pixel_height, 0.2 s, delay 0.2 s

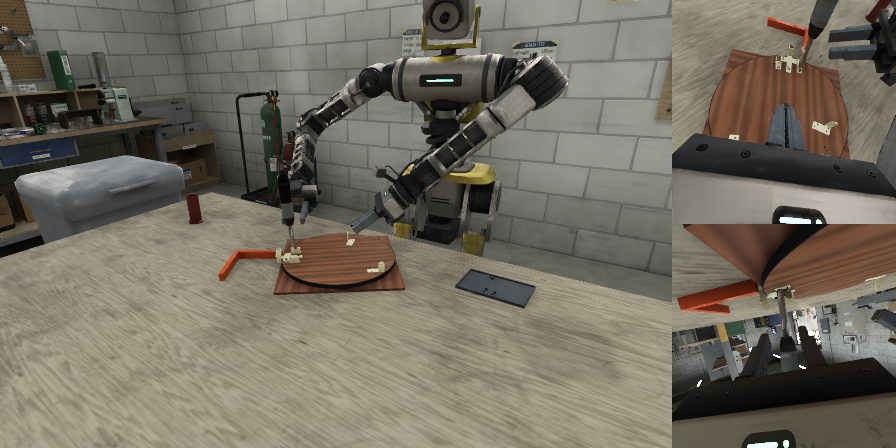R -130 385 1009, -6 36 -93, 100 0 -6, 39. L 40 379 919, -78 62 4, 5 1 100, 2. Base. Camera 481, -1 37 93, 100 4 0

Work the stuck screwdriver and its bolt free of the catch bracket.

R296225082500543500501 L357226103500500500498 B500500500
